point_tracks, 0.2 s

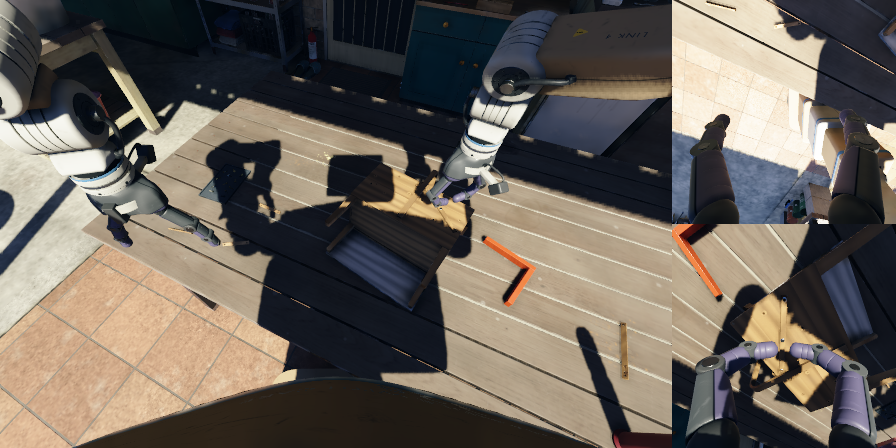R 241 -45 600, 0 57 82, -96 24 -16, 12, tips 0 -15 130, 0 14 130. L -282 28 473, 0 57 82, 100 -1 1, 126, tips 0 74 146, 0 -73 147. Base. Head 0 55. Camera 657, 0 -57 -82
0: (469.8, 159.5, 0.502)
1: (454.5, 200.4, 0.603)
2: (441.3, 203.8, 0.597)
3: (0.000, -0.015, 0.130)
4: (0.000, 0.014, 0.130)
10: (123.9, 192.7, 0.374)
11: (211.3, 238.9, 0.474)
12: (124.1, 239.7, 0.472)
13: (0.000, 0.074, 0.146)
14: (0.000, -0.073, 0.147)
base: (0.000, 0.000, 0.000)
head: (0.000, 0.959)

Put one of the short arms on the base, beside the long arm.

0: (476.4, 151.4, 0.483)
1: (459.5, 194.9, 0.584)
2: (445.9, 198.4, 0.579)
4: (0.000, 0.013, 0.130)
10: (121.8, 187.6, 0.380)
11: (200.4, 229.3, 0.486)
12: (129.6, 240.3, 0.472)
13: (0.000, 0.057, 0.151)
14: (0.000, -0.046, 0.153)
